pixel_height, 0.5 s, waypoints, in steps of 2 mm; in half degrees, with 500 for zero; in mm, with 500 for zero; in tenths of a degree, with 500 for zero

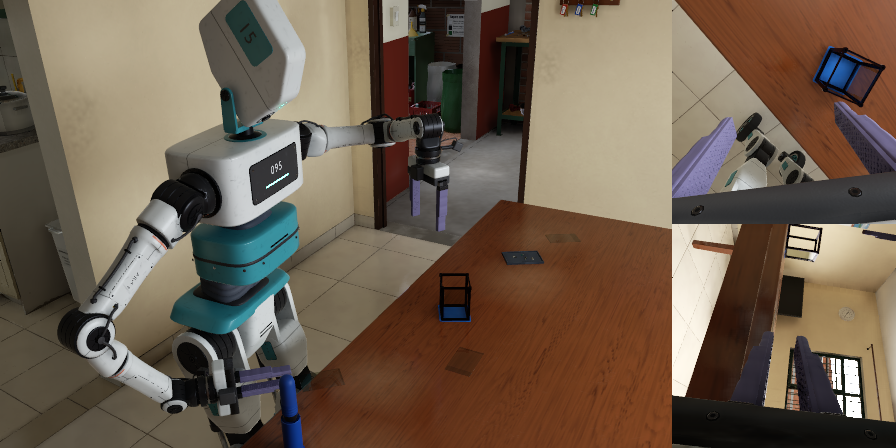R -165 922 1189, 98 0 21, 0 -100 0, 24. L 214 699 1558, 0 100 0, 44 0 -90, 110. Base. Camera 1700, -2 41 91, 100 5 0

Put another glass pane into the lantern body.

R295380381
